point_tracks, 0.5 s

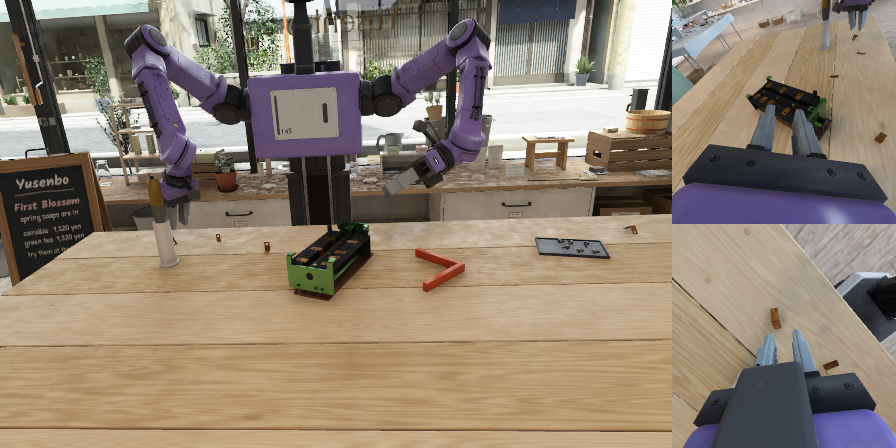R -429 -7 1260, -19 82 53, 60 -33 73, 26. L 122 -79 1049, -84 52 -13, -11 7 99, 26. Base. Camera 475, -6 -94 -35
0: (177.1, 182.0, 1.196)
1: (169.4, 223.3, 1.244)
2: (183.7, 217.8, 1.277)
10: (432.7, 161.2, 1.065)
11: (387.0, 189.6, 1.072)
12: (391.6, 186.5, 1.026)
base: (0.000, 0.000, 0.000)

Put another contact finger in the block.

0: (174.2, 191.4, 1.200)
1: (165.2, 231.7, 1.248)
2: (179.6, 226.2, 1.281)
10: (432.8, 161.1, 1.065)
11: (387.1, 189.4, 1.072)
12: (391.6, 186.4, 1.026)
